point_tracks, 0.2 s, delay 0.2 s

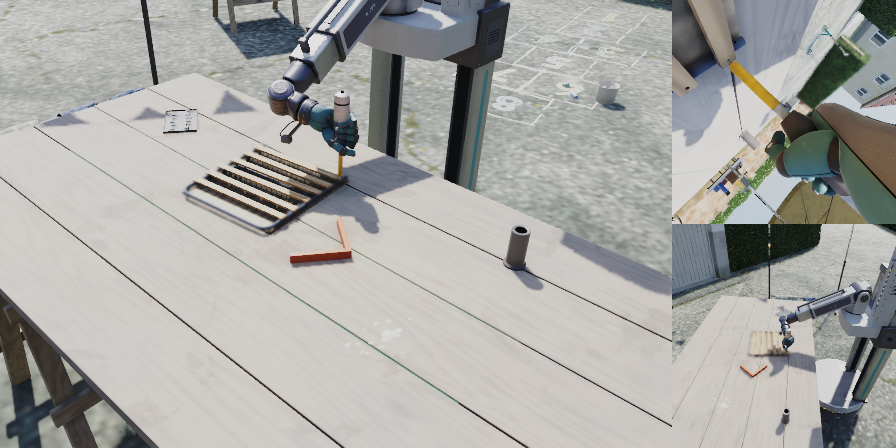R 35 -177 1541, 36 62 -70, 89 -1 45, 0, tips 36 65 103, 19 31 75, 6 29 74, -8 25 73, -21 28 73. Base. Camera 853, 1 -83 -56
0: (331.5, 121.4, 1.625)
1: (346.1, 147.2, 1.537)
2: (353.6, 147.6, 1.546)
3: (0.036, 0.065, 0.103)
4: (0.019, 0.031, 0.075)
5: (0.006, 0.029, 0.074)
6: (-0.008, 0.025, 0.073)
7: (-0.021, 0.028, 0.073)
base: (0.000, 0.000, 0.000)

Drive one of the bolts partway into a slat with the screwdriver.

0: (332.1, 121.5, 1.628)
1: (346.7, 147.7, 1.540)
2: (354.2, 148.0, 1.549)
3: (0.034, 0.069, 0.101)
4: (0.019, 0.032, 0.057)
5: (0.006, 0.031, 0.059)
6: (-0.009, 0.027, 0.056)
7: (-0.018, 0.027, 0.047)
